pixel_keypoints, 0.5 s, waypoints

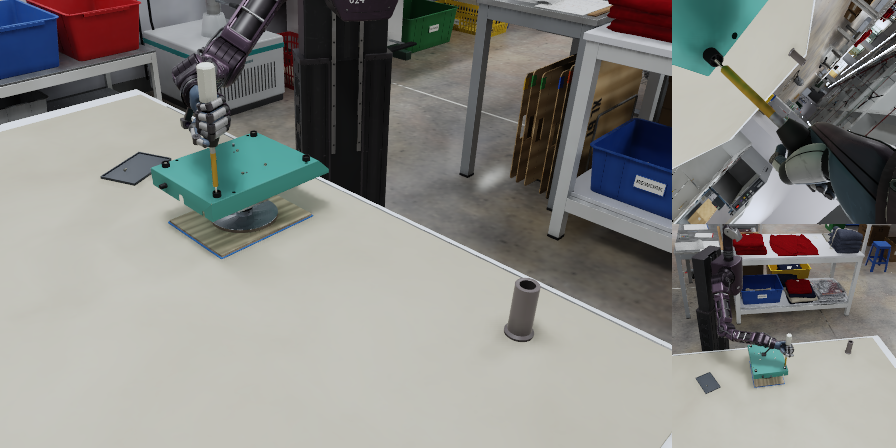R -233 -143 1085, -33 55 -77, 94 28 -20, 0, tips 29 53 86, 16 31 58, 5 30 58, -8 27 54, -18 25 52. Base. Camera 705, 1 -86 -51

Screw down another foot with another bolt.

R391326502353369502364374502t499503499i501508492m500510491r499511491l501508486 B500500500
